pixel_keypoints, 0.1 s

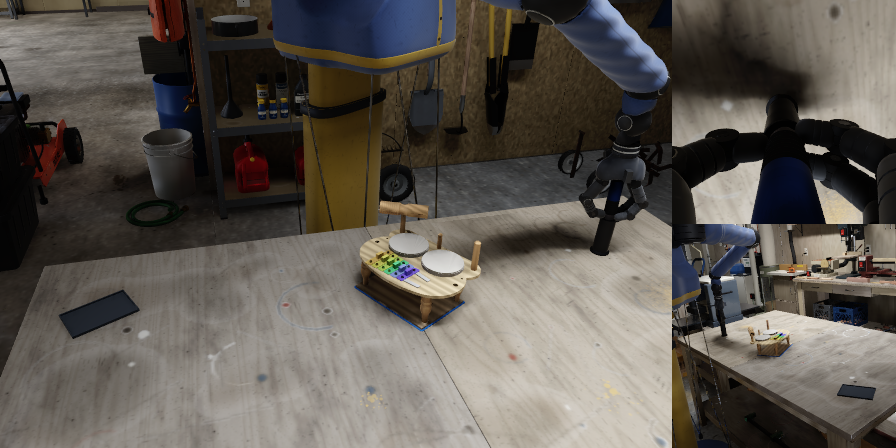R 706 -17 1413, 3 86 50, 100 -1 -6, 18, tips 0 -23 157, 15 18 160, -15 16 159. Base. Camera 793, 0 -87 -50

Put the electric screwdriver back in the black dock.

R780426500760489500779489500t500495500i500505499m500505500 B500500500
